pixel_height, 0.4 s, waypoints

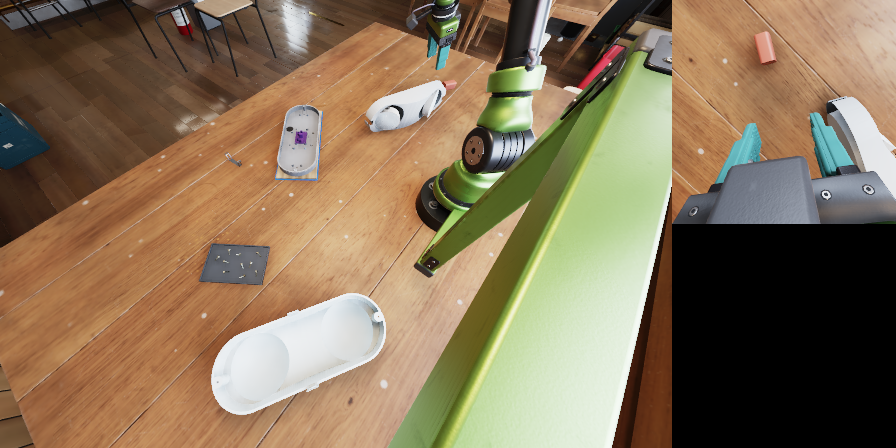R 331 394 833, 25 96 15, 25 8 -96, 58. Camera 527, 0 88 47, 100 0 0

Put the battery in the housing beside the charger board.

R457067072496500488500
